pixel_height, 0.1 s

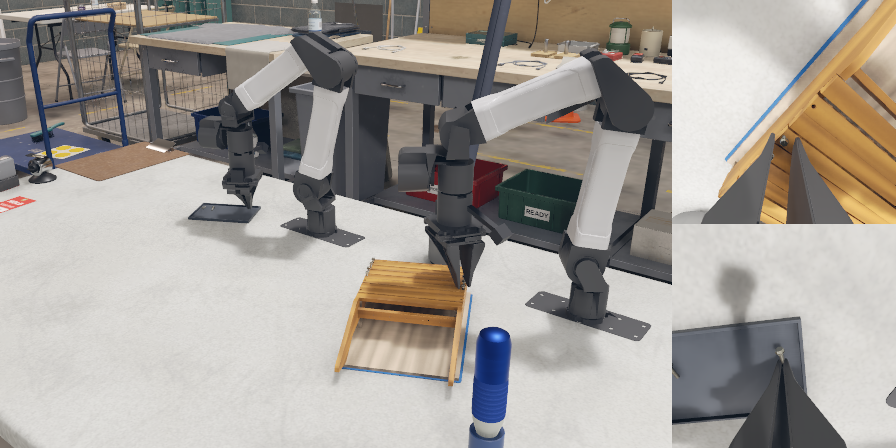R -215 594 1569, 0 100 -1, 99 0 -12, 1. L 201 537 1046, 1 100 -1, -97 1 -25, 16. Camera 618, -1 38 92, 100 2 0

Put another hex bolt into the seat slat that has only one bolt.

R243198042498509503499 L462277085500500502500
